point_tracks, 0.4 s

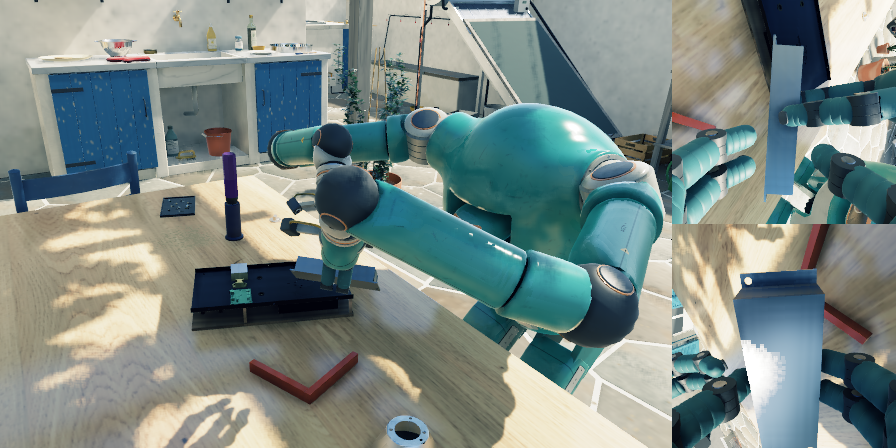R -4 68 887, 1 92 -39, 18 38 91, 38, tips 0 -27 145, 12 28 146, -12 28 146. L 8 56 819, -2 37 93, 19 -91 36, 37, tips 0 27 145, 12 -27 147, -12 -27 147. Base. Camera 590, 1 -92 -39
0: (332.1, 198.6, 0.933)
1: (329.2, 258.5, 0.860)
2: (335.7, 269.7, 0.913)
3: (0.000, -0.027, 0.145)
4: (0.012, 0.028, 0.146)
5: (-0.012, 0.028, 0.146)
10: (342.5, 232.4, 0.707)
11: (343.4, 242.7, 0.829)
12: (336.4, 277.6, 0.809)
13: (0.000, 0.027, 0.145)
14: (0.012, -0.027, 0.147)
15: (-0.012, -0.027, 0.147)
base: (0.000, 0.000, 0.000)

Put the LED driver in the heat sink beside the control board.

0: (309.8, 197.4, 0.951)
1: (304.5, 260.9, 0.896)
2: (314.8, 266.2, 0.934)
3: (0.000, 0.000, 0.134)
4: (0.012, 0.005, 0.139)
5: (-0.012, 0.005, 0.139)
10: (370.6, 244.6, 0.686)
11: (366.2, 265.9, 0.804)
12: (361.9, 301.3, 0.775)
